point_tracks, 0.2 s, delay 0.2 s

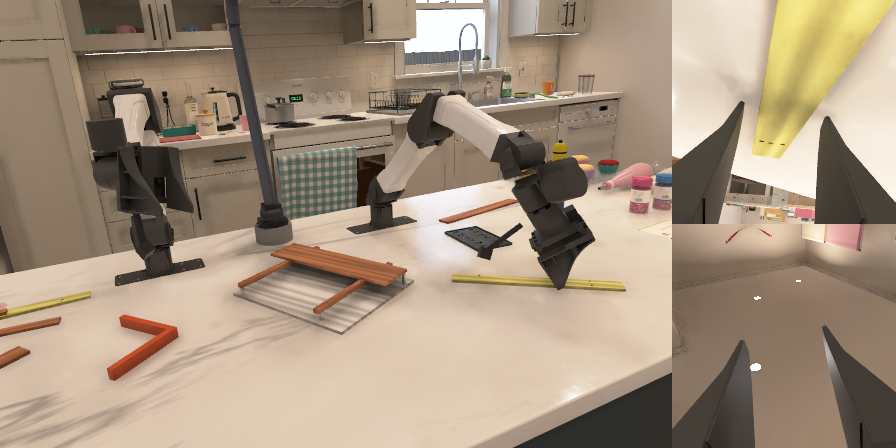R -250 -22 718, 79 13 -59, 61 -12 79, 51. L 424 104 899, 56 82 11, 27 -31 91, 53. Camera 412, -7 -95 -30
0: (131.1, 201.0, 0.790)
1: (151.7, 211.1, 0.690)
2: (192.2, 206.9, 0.746)
10: (522.7, 225.8, 0.885)
11: (551.8, 269.2, 0.932)
12: (557.9, 284.9, 0.866)

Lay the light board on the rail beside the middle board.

0: (131.2, 201.0, 0.790)
1: (151.8, 211.2, 0.691)
2: (192.2, 206.9, 0.746)
10: (522.9, 225.8, 0.885)
11: (553.5, 272.5, 0.917)
12: (557.0, 281.4, 0.879)
